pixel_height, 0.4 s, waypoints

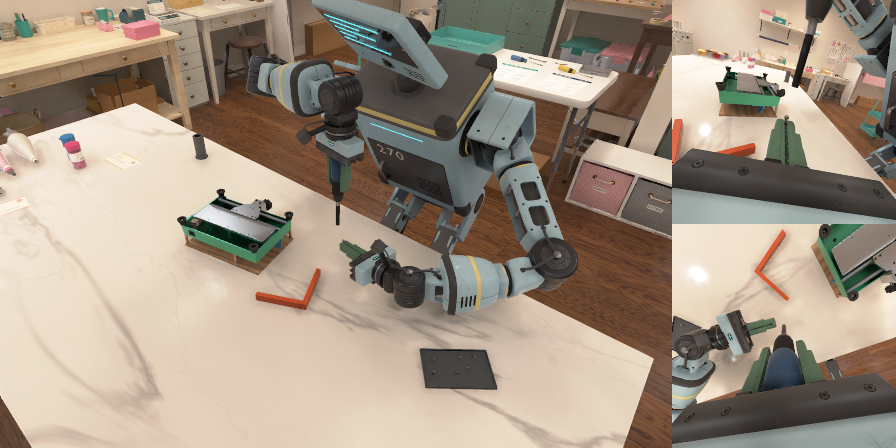R 9 546 881, -1 100 -1, -64 0 77, 34. L 29 717 852, -65 8 75, 75 0 66, 2. Base. Camera 827, 0 60 80, 100 -1 0

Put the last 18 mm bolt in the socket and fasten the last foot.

R338181282500501499466 L339241110500500500499 B500500500
